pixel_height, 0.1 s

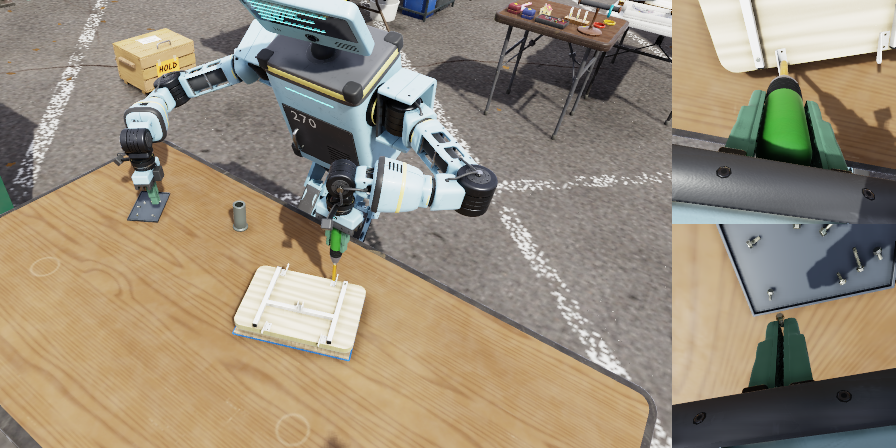R -489 1030 1267, 11 99 -3, 3 3 100, 3. L 67 913 981, 1 100 1, -82 0 57, 33. Base. Camera 1094, 5 65 76, 100 -7 0

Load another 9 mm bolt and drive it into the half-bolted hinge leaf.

R159198079502535486503 L336244177499500500490 B500500500
